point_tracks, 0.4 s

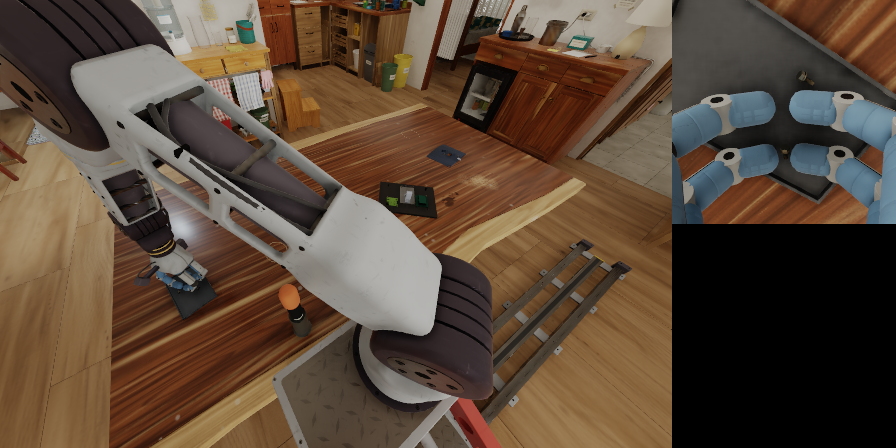R -431 173 656, -1 74 67, -97 -16 16, 7, tips 19 -12 131, 18 11 131, -18 11 131, -18 -12 130. Base. Head -34 50. Camera 1383, 0 -64 -77
0: (168.0, 255.7, 0.576)
1: (192.0, 283.0, 0.654)
2: (183.9, 281.1, 0.658)
3: (0.019, -0.012, 0.131)
4: (0.018, 0.011, 0.131)
5: (-0.018, 0.011, 0.131)
6: (-0.018, -0.012, 0.130)
base: (0.000, 0.000, 0.000)
head: (-0.595, 0.873)

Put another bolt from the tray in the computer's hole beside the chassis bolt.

0: (168.4, 256.1, 0.577)
1: (192.4, 283.3, 0.655)
2: (184.2, 281.4, 0.660)
3: (0.019, -0.011, 0.130)
4: (0.018, 0.011, 0.130)
5: (-0.018, 0.012, 0.131)
